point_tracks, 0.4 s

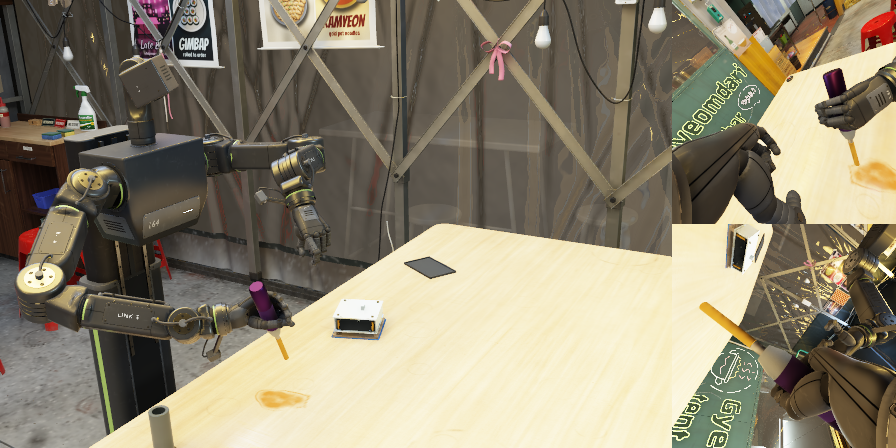R -94 194 1416, 90 25 -35, 43 -61 67, 0, tips 14 41 101, 19 42 105, 5 37 102, -11 38 102, -23 48 91. L -57 79 1508, 5 95 31, -43 -26 86, 31, tips 13 -9 91, 13 -69 92, 5 -37 63, -8 -33 55, -18 -33 50. Base. Camera 837, -5 -95 -31
0: (235.4, 303.6, 1.458)
1: (284.9, 324.6, 1.409)
2: (289.6, 317.5, 1.422)
3: (0.014, 0.041, 0.101)
4: (0.019, 0.042, 0.105)
5: (0.005, 0.037, 0.102)
6: (-0.011, 0.038, 0.102)
7: (-0.023, 0.048, 0.091)
10: (304.2, 206.1, 1.471)
11: (302.9, 256.9, 1.531)
12: (312.7, 264.3, 1.486)
13: (0.013, -0.009, 0.091)
14: (0.013, -0.069, 0.092)
15: (0.005, -0.037, 0.063)
16: (-0.008, -0.033, 0.055)
17: (-0.018, -0.033, 0.050)
base: (0.000, 0.000, 0.000)

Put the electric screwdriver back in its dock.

0: (234.6, 303.8, 1.456)
1: (284.0, 325.2, 1.407)
2: (288.9, 317.9, 1.421)
3: (0.010, 0.066, 0.085)
4: (0.015, 0.017, 0.091)
5: (0.004, 0.033, 0.099)
6: (-0.010, 0.038, 0.102)
10: (303.4, 206.5, 1.470)
11: (302.2, 257.4, 1.529)
12: (311.9, 264.7, 1.485)
